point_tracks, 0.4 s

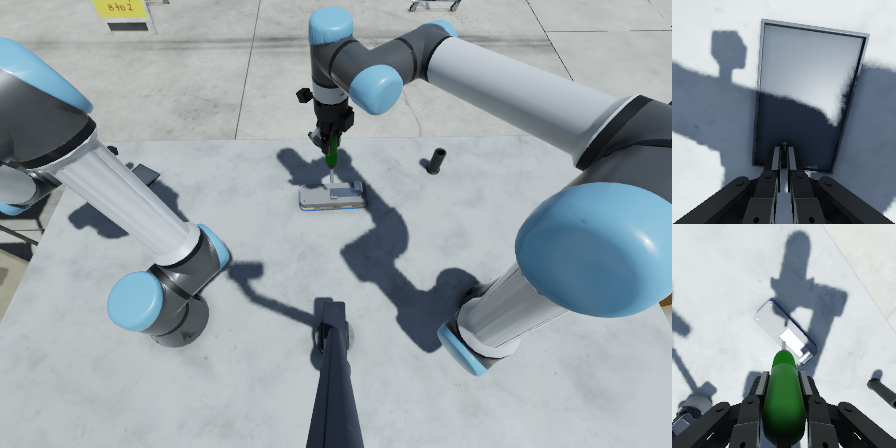R -12 -204 751, -1 46 89, 65 -68 35, 31. L -726 -113 976, 0 46 89, 93 33 -17, 7. Camera 845, 0 -46 -89
0: (329.9, 103.0, 0.644)
1: (323.5, 147.8, 0.741)
2: (336.8, 136.0, 0.760)
10: (85.9, 165.2, 0.869)
11: (116.3, 189.6, 0.973)
12: (109.8, 187.1, 0.978)

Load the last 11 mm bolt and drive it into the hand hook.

0: (329.9, 102.6, 0.643)
1: (324.7, 146.4, 0.742)
2: (335.5, 136.8, 0.757)
10: (86.9, 165.8, 0.872)
11: (117.3, 190.3, 0.977)
12: (110.4, 187.6, 0.981)
